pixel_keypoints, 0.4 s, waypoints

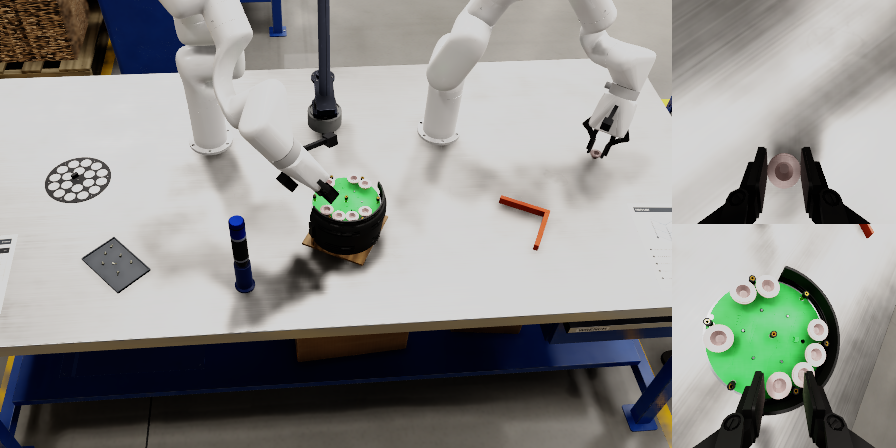R -28 -79 1604, 53 48 70, 57 42 -71, 36. L 733 -215 1922, -26 87 42, -84 -42 34, 31. Camera 1337, 2 -66 -75

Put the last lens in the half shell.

R445393492468428492480445492 L782314484758372483770379486
